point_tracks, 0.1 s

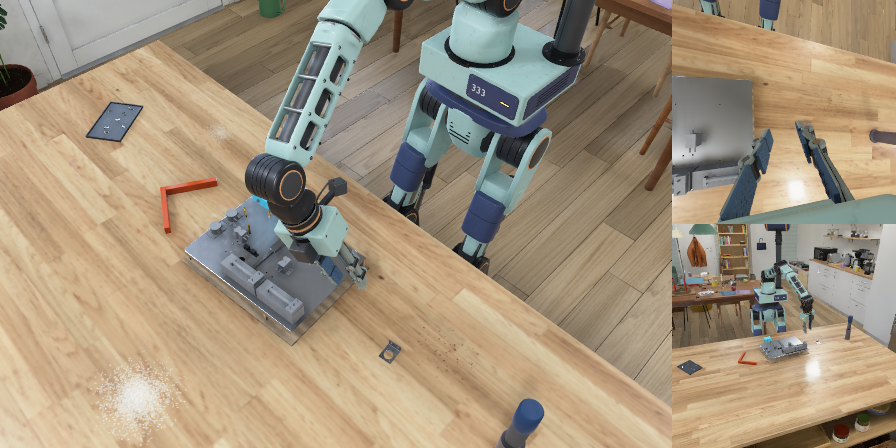R 19 94 1053, 38 56 73, 84 11 -53, 42. Base. Camera 1765, 0 -66 -75
0: (318.9, 238.8, 0.965)
1: (331.3, 272.5, 1.069)
2: (360.7, 277.9, 1.037)
base: (0.000, 0.000, 0.000)

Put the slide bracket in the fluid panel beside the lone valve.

0: (332.2, 247.1, 0.956)
1: (340.4, 274.0, 1.067)
2: (367.3, 287.4, 1.034)
